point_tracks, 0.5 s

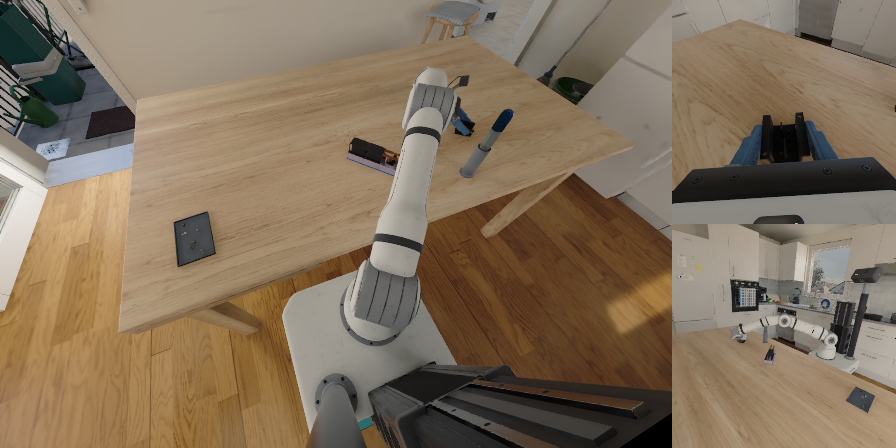R 480 -361 850, 78 54 31, -37 80 -48, 54. Base. Camera 1338, 0 -51 -86
0: (444.5, 102.3, 0.813)
1: (466.2, 119.3, 0.868)
2: (464.2, 131.3, 0.833)
base: (0.000, 0.000, 0.000)

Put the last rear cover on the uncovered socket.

0: (445.6, 91.7, 0.764)
1: (461.3, 115.0, 0.837)
2: (458.0, 126.8, 0.807)
base: (0.000, 0.000, -0.001)
